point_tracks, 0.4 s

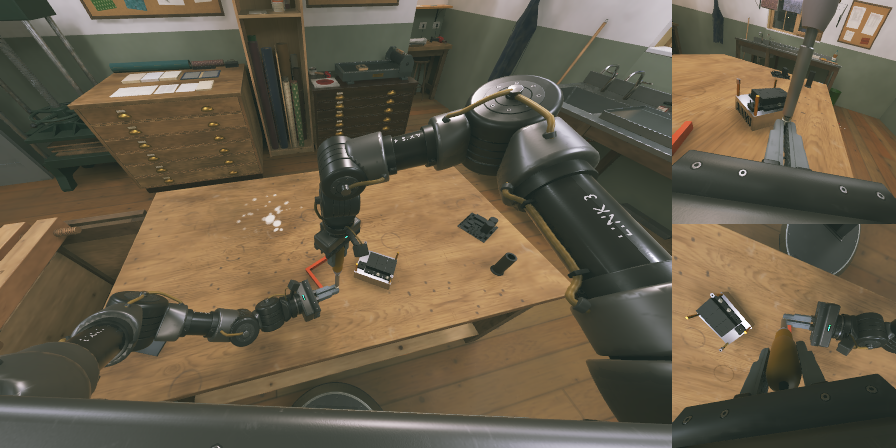R 4 87 596, -1 66 75, -70 54 -48, 34. L -5 213 731, 89 -23 40, 44 67 -60, 4. Base. Camera 799, 0 -66 -75
0: (337.2, 226.6, 0.506)
1: (343.2, 249.6, 0.609)
2: (329.1, 262.0, 0.583)
10: (298.4, 301.9, 0.683)
11: (335.1, 291.6, 0.723)
12: (331.9, 285.4, 0.738)
base: (0.000, 0.000, 0.000)

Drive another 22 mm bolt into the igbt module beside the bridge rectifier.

0: (336.8, 228.1, 0.508)
1: (338.1, 254.4, 0.604)
2: (333.8, 259.6, 0.593)
10: (298.3, 302.0, 0.682)
11: (334.8, 291.1, 0.724)
12: (332.1, 285.9, 0.736)
